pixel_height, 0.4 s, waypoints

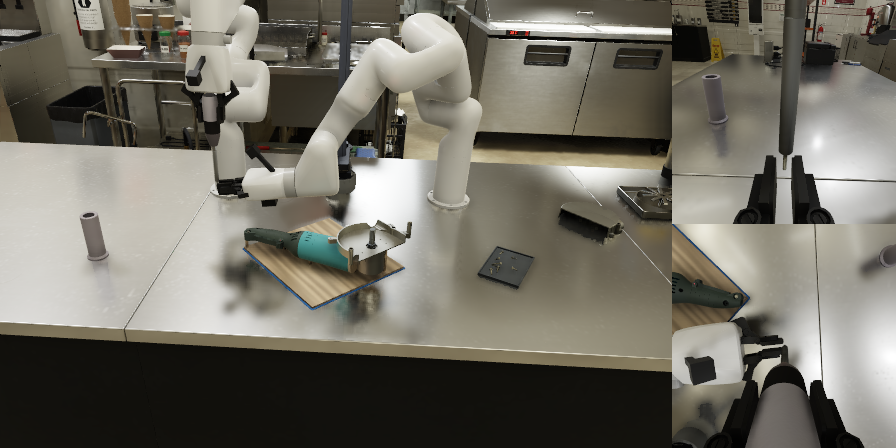R -287 359 1187, -2 98 -18, -99 0 14, 37. L -260 551 1186, -99 12 6, 6 -5 100, 11. Camera 674, 1 48 88, 100 -3 0

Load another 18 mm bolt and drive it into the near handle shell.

R230122304499495499463 L279180154487499474504
